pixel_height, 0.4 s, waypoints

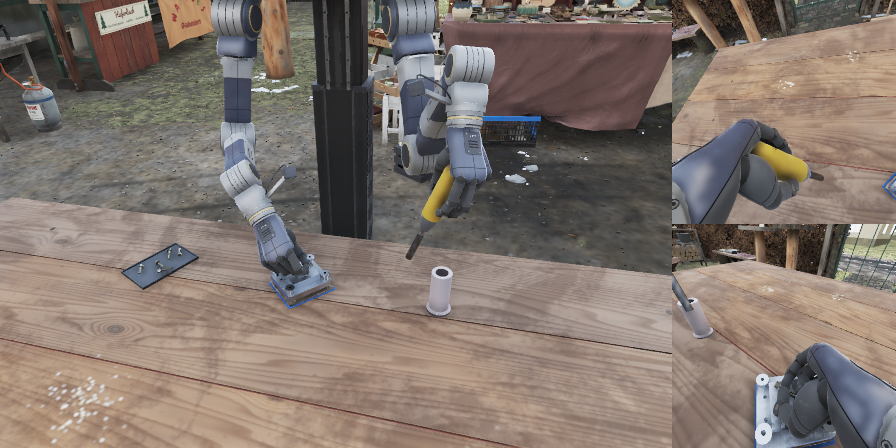R -84 615 793, 54 84 5, 9 0 -100, 0, tips 18 40 106, 19 54 107, 7 45 63, -10 43 56, -22 42 51. L 169 427 732, -32 94 14, -27 -23 93, 28, tips 15 -23 124, 23 -67 124, 6 -66 123, -10 -43 56, -22 -42 51. Base. Camera 662, -2 54 84, 100 4 0

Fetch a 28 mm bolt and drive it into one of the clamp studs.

R306270044500500500500t500504498i501494496m500500500r500500500l500500500 L426206211523465532485t504472491i499511496m501507498r500500500l500500500 B500500500
